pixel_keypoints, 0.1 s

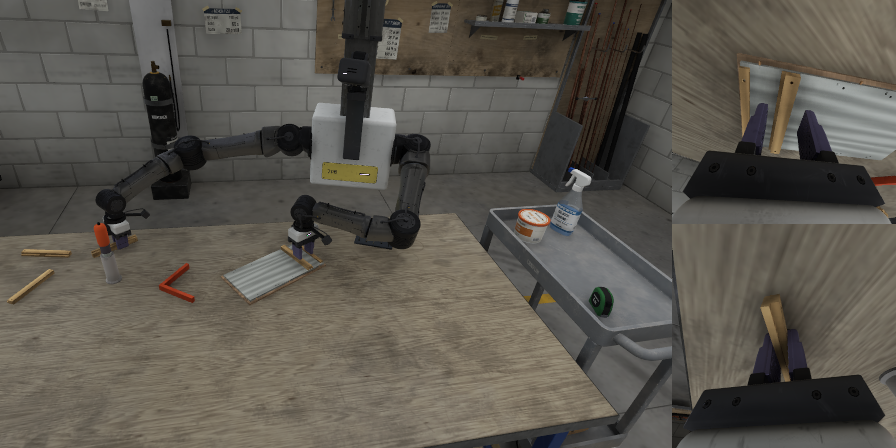R -776 70 1567, -7 84 54, 73 41 -55, 13. L -114 96 1510, -5 84 54, -73 34 -59, 39. Base. Camera 969, 6 -84 -54

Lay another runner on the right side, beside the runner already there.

R279480494285521492288524497 L467496500460544500473535500 B500500500
